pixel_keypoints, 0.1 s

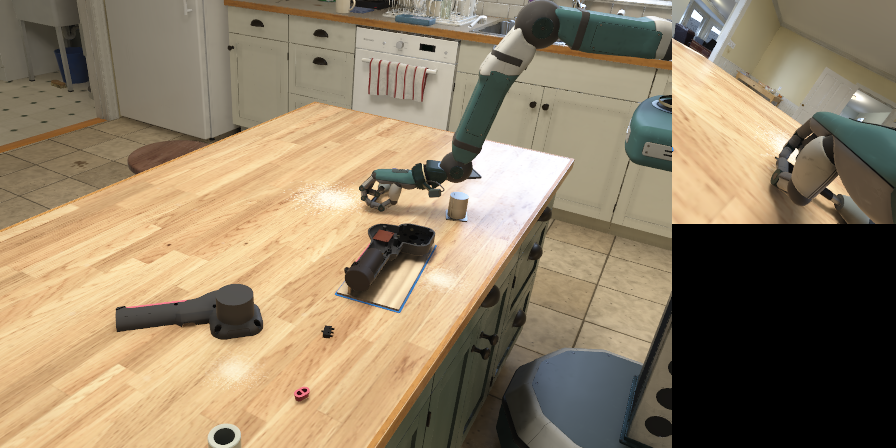R 79 -44 1443, -55 75 36, -80 -60 1, 0, tips 18 38 106, 19 50 107, 6 45 63. Base. Camera 653, 4 -88 -47

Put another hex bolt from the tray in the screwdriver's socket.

R558416500533476500527468500t501504498i501495497m500500500 B500500500
